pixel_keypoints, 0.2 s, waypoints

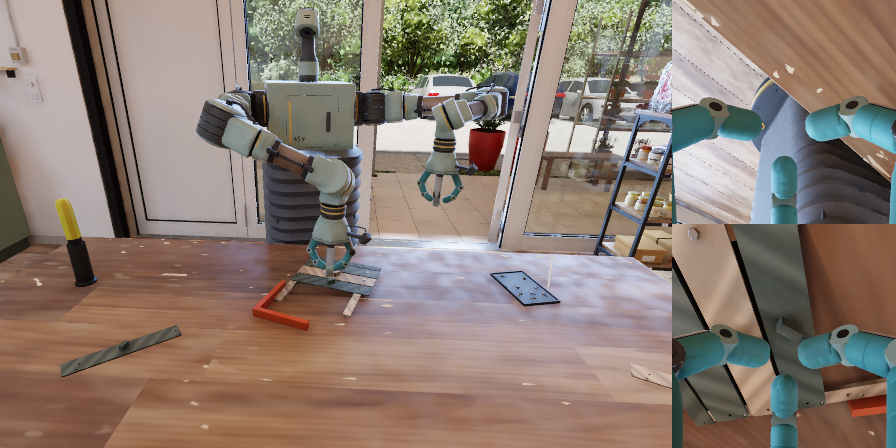R -15 117 939, -5 92 39, -88 14 -46, 21, tips 0 -19 133, 16 9 132, -16 10 133. L 286 -59 1068, -2 92 39, -33 36 -87, 32, tips 0 24 132, 21 -12 133, -21 -12 133. Base. Camera 511, 2 -92 -38

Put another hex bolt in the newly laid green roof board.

R480486497487550499469555495t500500500i500500500m499499500 L618416503611481508612474497t500494497i492505496m508504496
